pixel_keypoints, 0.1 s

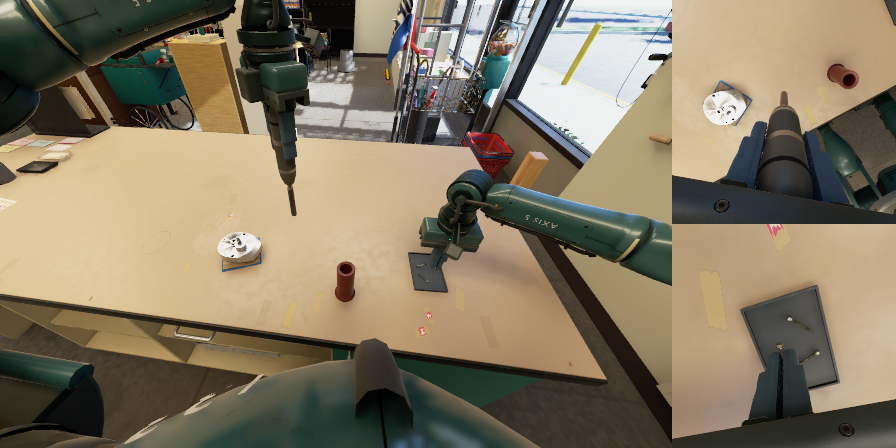R 239 92 567, 0 73 69, -99 -11 12, 2. L -87 -129 396, -1 73 69, 61 55 -58, 32. Base. Camera 507, 0 -72 -69

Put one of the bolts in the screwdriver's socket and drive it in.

R615501499605557498593554500 L434253497450385522444379476 B500500500
